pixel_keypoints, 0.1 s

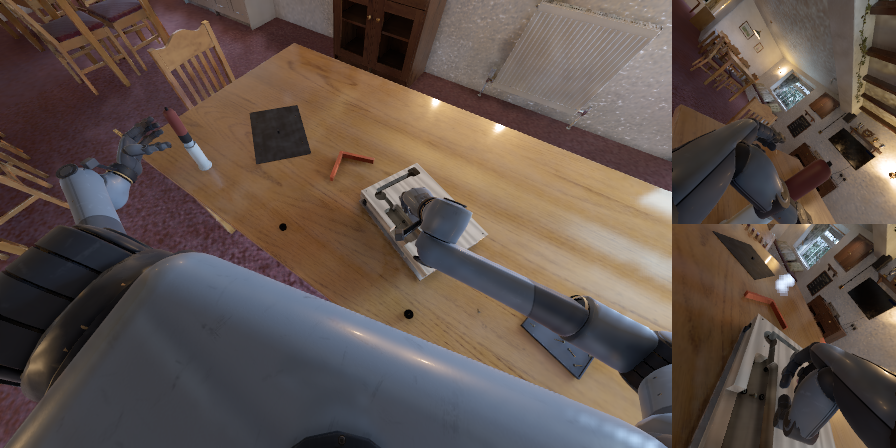R 215 -27 659, 20 37 91, -18 -89 41, 0, tips 17 34 107, 25 58 109, 6 43 74, -13 41 66. L -525 -267 677, 77 -57 28, 64 69 -35, 96, tips 17 13 122, 29 -106 124, 6 -107 125, -18 -107 121. Base. Head 21 62. Camera 648, 0 -47 -88

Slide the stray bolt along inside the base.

R574458499570490502569485497t500500500i500499500m500500499r500500500 L282394500t500500500i500500500m500500500r500501500 B500500500
